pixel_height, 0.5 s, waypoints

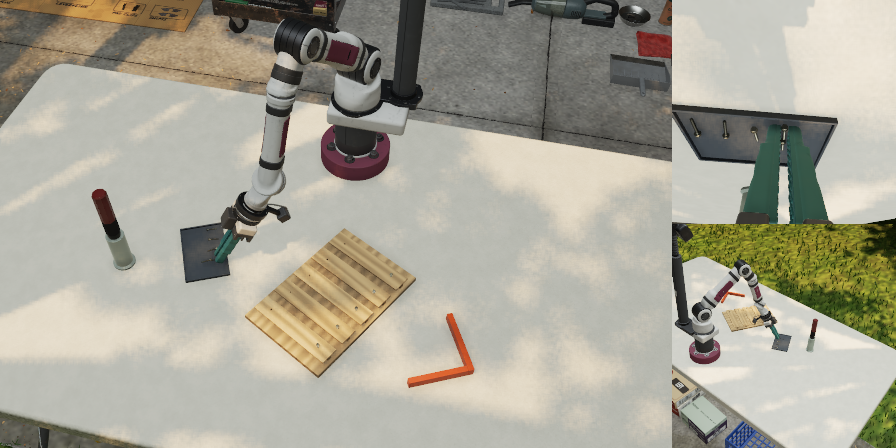R -243 1223 913, -49 87 -11, 21 0 -98, 6. Camera 1241, 1 77 63, 100 -1 0

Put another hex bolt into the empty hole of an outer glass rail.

R222251047498508484494
